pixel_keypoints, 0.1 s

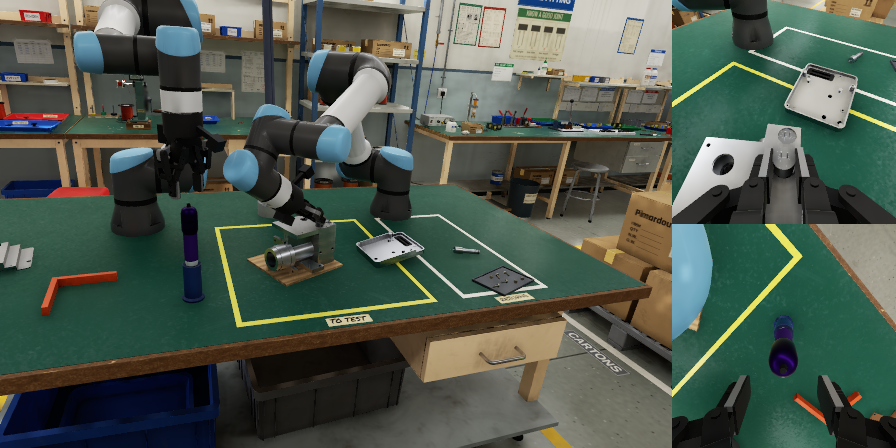R -305 -79 923, -6 93 36, -45 30 -84, 58. L -53 -18 1144, 51 34 79, 75 25 -60, 19. Camera 544, 7 -93 -36

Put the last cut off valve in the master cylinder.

L450463503481491507476488497
